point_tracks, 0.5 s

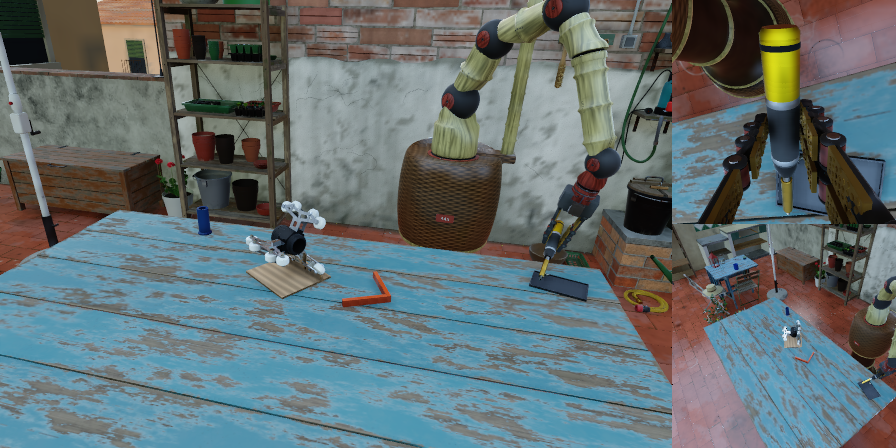R 660 49 1324, -14 76 64, 86 41 -30, 30. Base. Camera 664, 2 -91 -41
0: (572.3, 208.4, 1.248)
1: (544.7, 235.8, 1.332)
2: (561.5, 242.8, 1.317)
base: (0.000, 0.000, 0.000)

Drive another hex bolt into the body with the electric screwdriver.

0: (566.5, 198.5, 1.234)
1: (543.8, 228.4, 1.315)
2: (550.6, 230.9, 1.311)
